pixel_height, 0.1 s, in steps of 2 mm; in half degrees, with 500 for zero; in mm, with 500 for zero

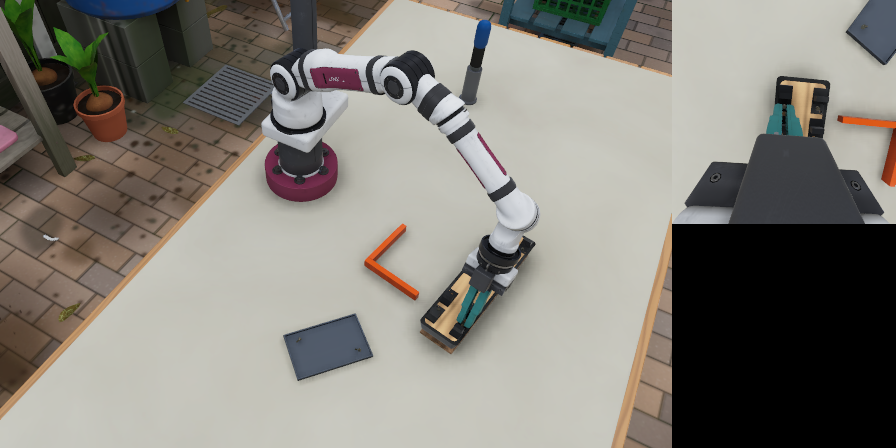R 246 944 544, -21 94 -25, -77 0 64, 5. Camera 1764, 0 78 63, 100 -1 0

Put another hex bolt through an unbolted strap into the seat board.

R465317409
